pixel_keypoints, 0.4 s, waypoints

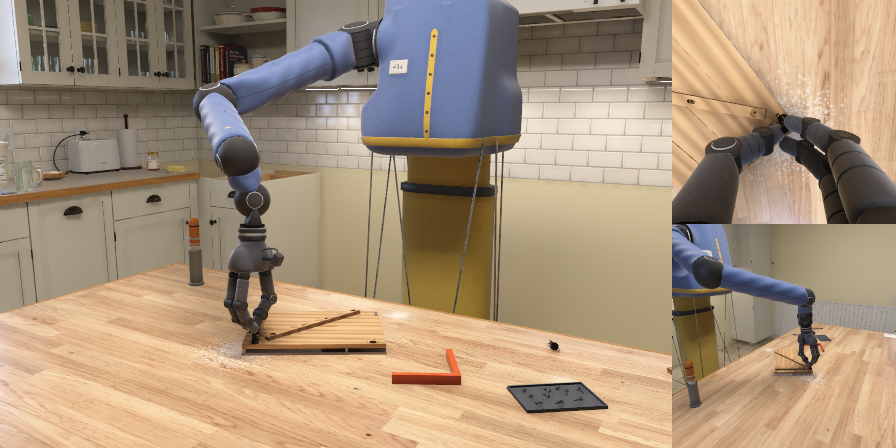R -181 211 1314, -1 100 6, -65 4 -76, 0, tips 0 -11 176, 15 9 178, -15 5 175. Base. Camera 523, 0 -98 -19

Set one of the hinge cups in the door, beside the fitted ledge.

R415565491418645497411648497t500507497i500490496m500499499
